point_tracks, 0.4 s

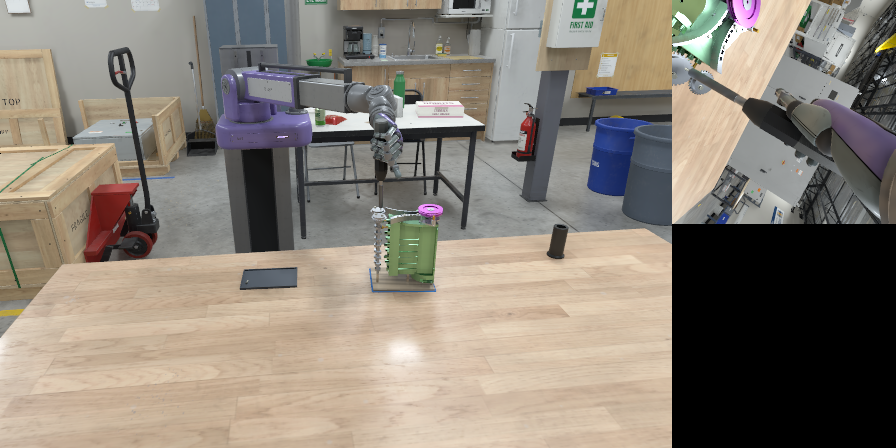R 78 -143 1078, -64 62 -46, 75 36 -55, 0, tips 65 96 79, 21 45 88, 5 36 82, -11 33 78, -27 41 73. Base. Camera 659, -1 -91 -42
0: (399.0, 132.8, 1.133)
1: (365.5, 159.3, 1.083)
2: (372.4, 161.8, 1.072)
3: (0.065, 0.096, 0.079)
4: (0.021, 0.045, 0.088)
5: (0.005, 0.036, 0.082)
6: (-0.011, 0.033, 0.078)
7: (-0.027, 0.041, 0.073)
base: (0.000, 0.000, 0.000)

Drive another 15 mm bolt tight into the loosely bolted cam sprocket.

0: (399.1, 133.2, 1.147)
1: (365.9, 157.1, 1.093)
2: (372.8, 159.3, 1.081)
3: (0.064, 0.096, 0.079)
4: (0.021, 0.043, 0.084)
5: (0.005, 0.036, 0.078)
6: (-0.011, 0.033, 0.073)
7: (-0.027, 0.040, 0.072)
